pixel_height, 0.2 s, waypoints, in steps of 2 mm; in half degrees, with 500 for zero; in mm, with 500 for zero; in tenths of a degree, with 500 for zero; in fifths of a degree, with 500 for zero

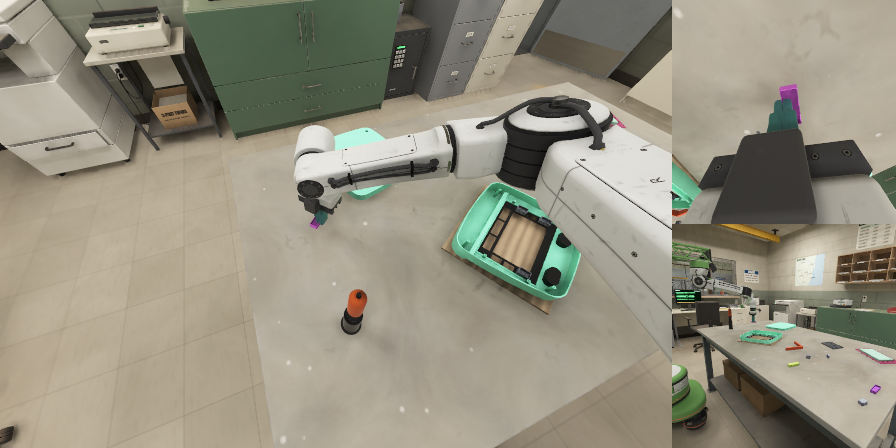R -39 512 364, 0 100 0, -88 0 47, 0. Base. Head -20 56. Camera 1334, 0 83 56, 100 0 0

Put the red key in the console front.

R338215419498502499501 B500500500
